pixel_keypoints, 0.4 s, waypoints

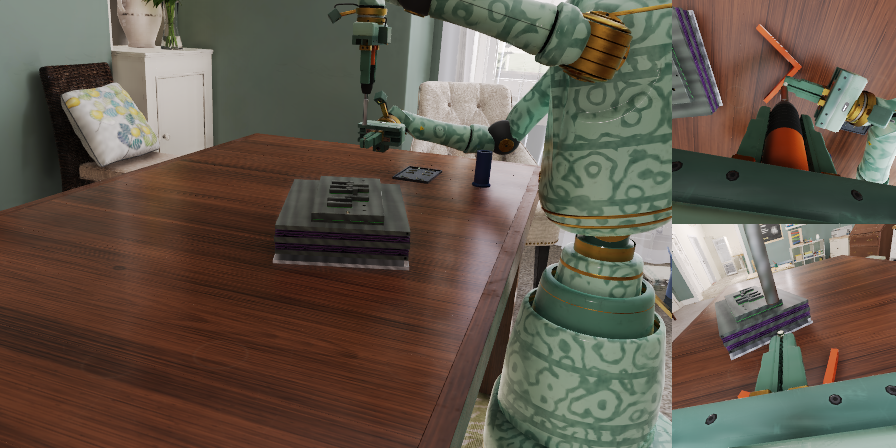R 72 -194 1482, -44 36 -82, -90 -17 41, 2. L 73 -336 1425, -4 95 31, 36 -27 89, 30. Base. Camera 391, 4 -95 -31

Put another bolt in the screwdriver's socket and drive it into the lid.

R548358499532377500526375498 L534198500532280490529281509 B500500500
